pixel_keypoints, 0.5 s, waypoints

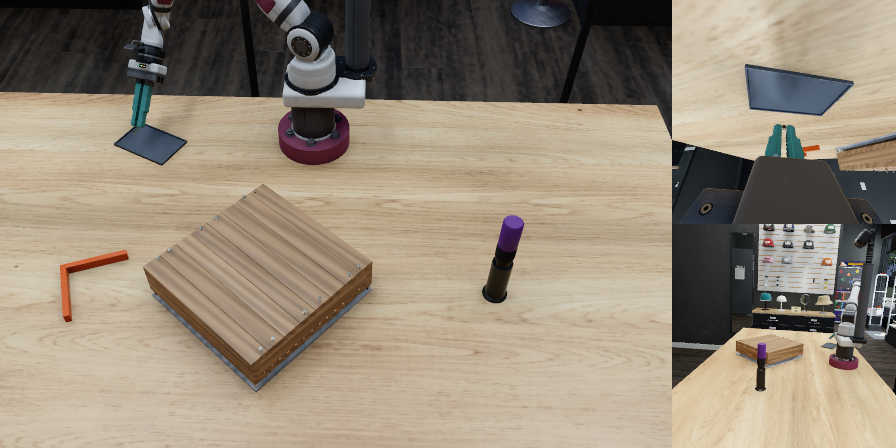R -464 -240 1591, -20 97 11, 92 23 -31, 6. Camera 1080, -1 -67 -74

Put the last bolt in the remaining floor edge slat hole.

R316270444332349454339345456
